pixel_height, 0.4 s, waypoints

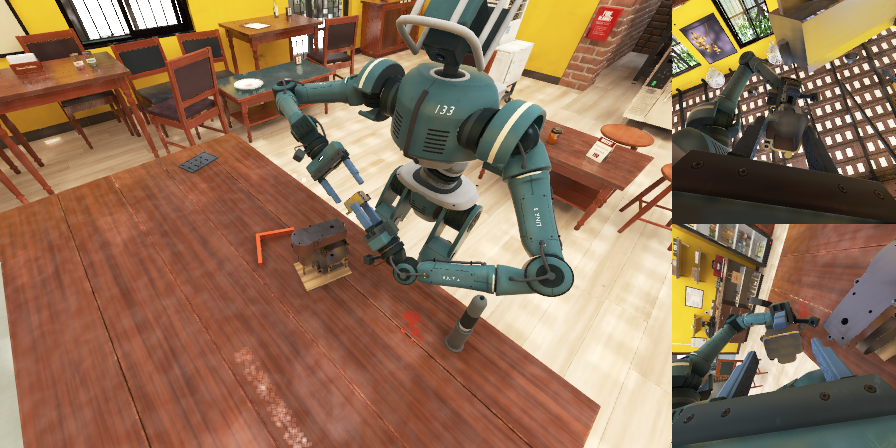R 34 496 641, 58 50 -65, -69 73 -5, 74. L 67 526 610, -58 -50 65, -44 -47 -76, 52. Base. Camera 766, 0 70 72, 100 -1 0

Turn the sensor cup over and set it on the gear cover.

R351195260498502500496 L359205240500500500490 B500500500
